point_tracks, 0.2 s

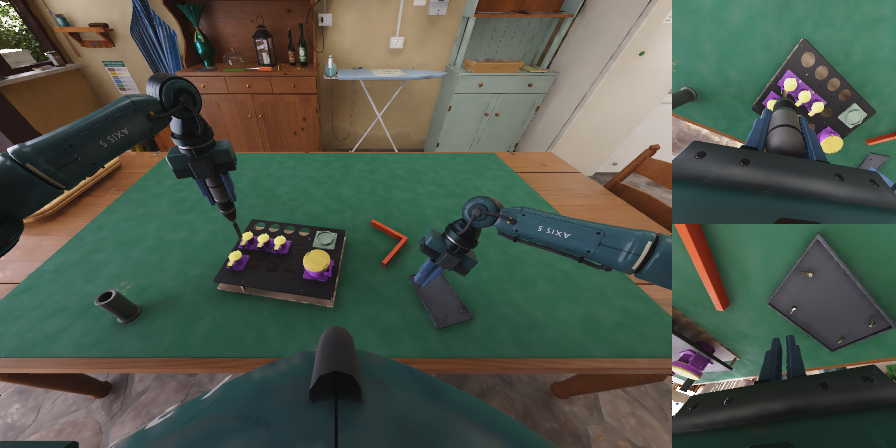R 213 137 553, -39 77 50, 86 50 -10, 8. L -262 -62 515, 2 71 70, 96 -21 19, 35. Base. Head 0 44. Camera 541, 0 -72 -70
0: (453.0, 242.9, 0.494)
1: (416.1, 275.4, 0.555)
2: (426.1, 281.3, 0.552)
10: (197.9, 146.5, 0.431)
11: (233.6, 194.0, 0.520)
12: (208.3, 198.5, 0.510)
base: (0.000, 0.000, 0.000)
head: (0.001, 0.769)

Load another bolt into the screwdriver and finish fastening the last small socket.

0: (451.7, 242.0, 0.497)
1: (416.6, 273.8, 0.563)
2: (426.9, 281.2, 0.554)
10: (197.0, 151.4, 0.442)
11: (229.1, 197.7, 0.531)
12: (208.6, 200.8, 0.522)
